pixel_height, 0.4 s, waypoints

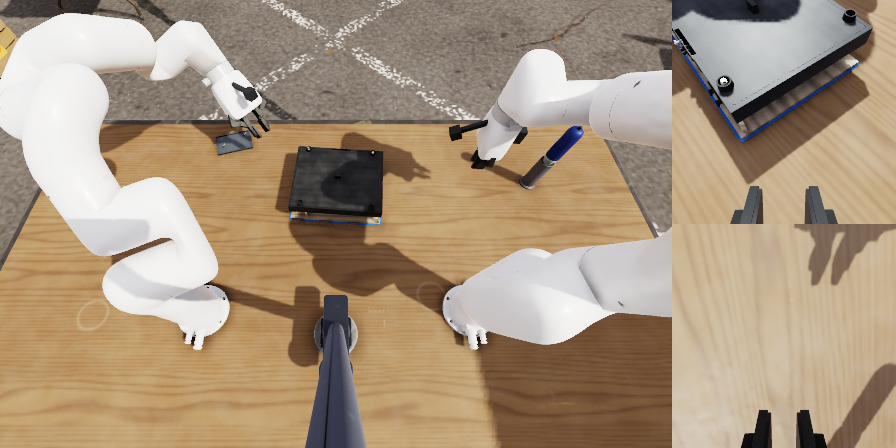R 376 638 516, 0 100 1, 12 -1 99, 15. L -223 668 655, 52 73 -44, -66 2 -75, 26. Head 0 63. Camera 788, 0 89 45, 100 0 0

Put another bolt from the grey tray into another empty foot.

R479158150 L234126093544545534484 E499500
